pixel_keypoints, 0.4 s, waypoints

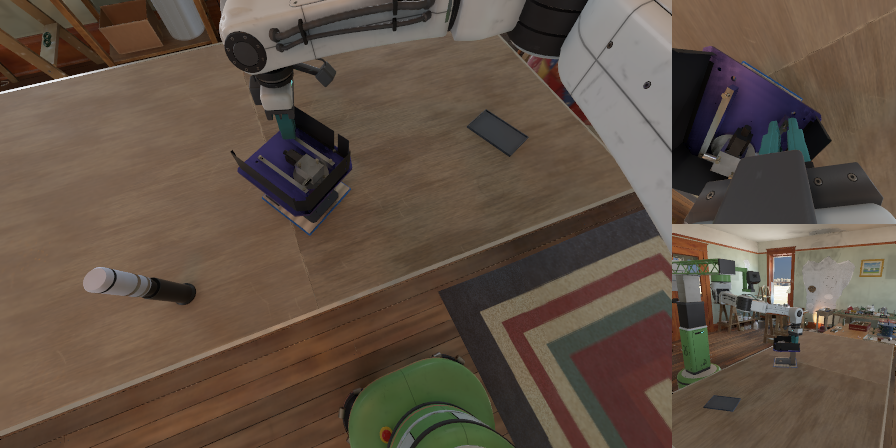R -102 -203 520, 0 37 93, -8 -93 37, 14. Base. Head -20 68. Camera 568, 0 -37 -93

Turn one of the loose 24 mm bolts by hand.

R438279501458362506445352495 B500500500 E499500
